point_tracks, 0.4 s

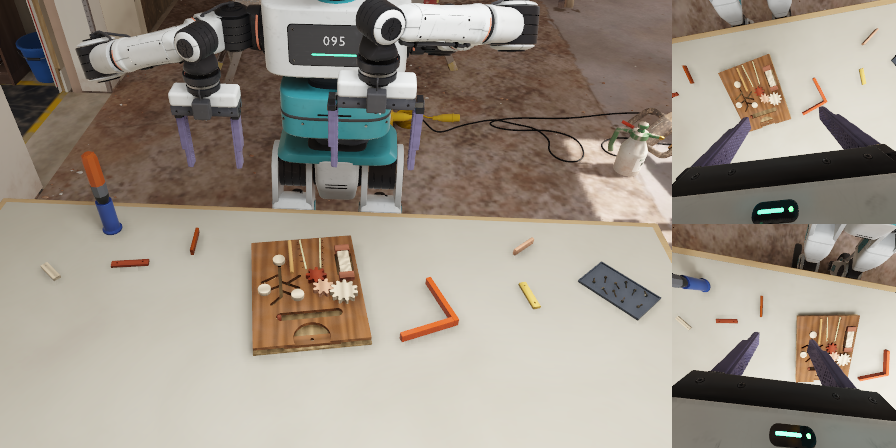R -252 -133 1217, 0 75 66, 100 3 -3, 90. L 67 -117 1067, -1 75 66, 100 4 -4, 128. Base. Camera 975, 0 -75 -66
0: (206.3, 108.5, 1.138)
1: (188.3, 158.4, 1.219)
2: (240.6, 159.9, 1.215)
10: (374.9, 100.5, 0.988)
11: (412.1, 160.6, 1.064)
12: (331.2, 157.4, 1.070)
base: (0.000, 0.000, 0.000)

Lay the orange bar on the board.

0: (195.5, 138.9, 1.201)
1: (192.0, 185.0, 1.280)
2: (215.7, 185.5, 1.279)
10: (374.7, 100.9, 0.989)
11: (411.9, 160.9, 1.065)
12: (331.2, 157.7, 1.071)
